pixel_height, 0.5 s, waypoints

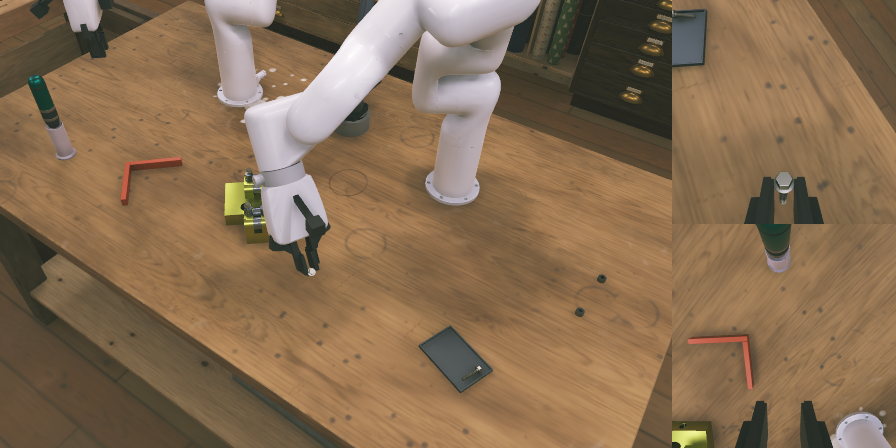R -514 657 1172, 0 100 0, -11 0 99, 23. L -49 811 693, 24 86 -44, -87 -1 -49, 14. Camera 947, 0 72 69, 100 -1 0

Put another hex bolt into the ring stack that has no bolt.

R096042289500500500500 L282212151468558492493
